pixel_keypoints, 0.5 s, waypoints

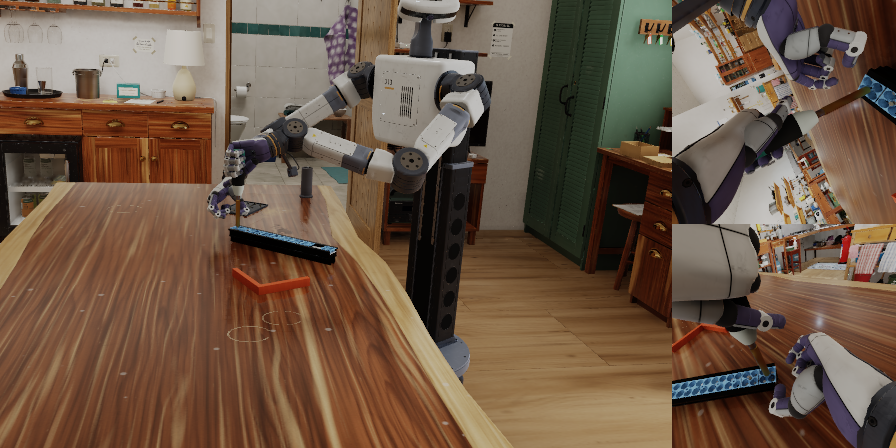R -281 -15 1872, 39 85 -34, -79 13 -60, 21, tips 17 21 106, 17 72 107, 7 43 74, -10 41 66, -21 39 60. L -274 -120 1764, -35 59 -73, 92 6 -39, 0, tips 66 -96 78, 21 -34 83, 5 -30 72, -11 -28 64, -27 -29 59. Base. Camera 574, 5 -96 -28

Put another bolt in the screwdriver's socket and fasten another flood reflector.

R382436500404489501389492499t500500500i500500500m500500500r500500500l499500499 L415393500397429500391429500t499501502i500501495m500497494r500498495l500499499 B500500500
